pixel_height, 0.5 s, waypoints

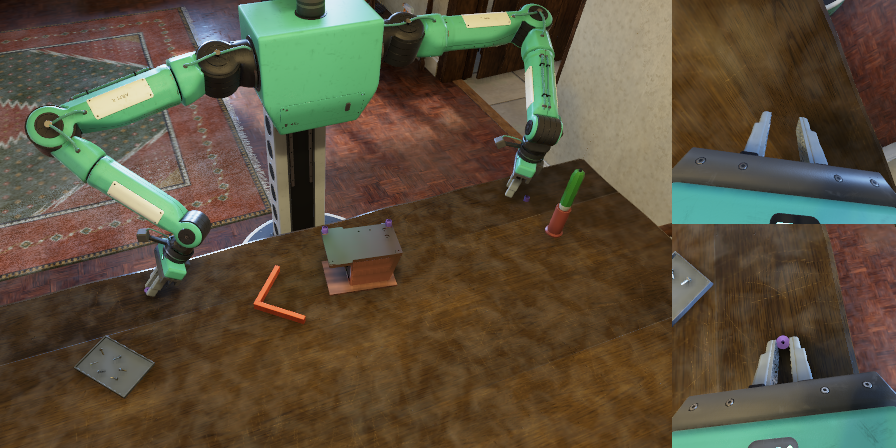R -435 1079 841, -57 79 -22, -36 0 93, 15. L 520 1011 1163, -15 99 4, 32 1 95, 32. Camera 1096, 2 71 71, 100 -2 0

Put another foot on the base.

R151287018500500500495 L528188048495500484500
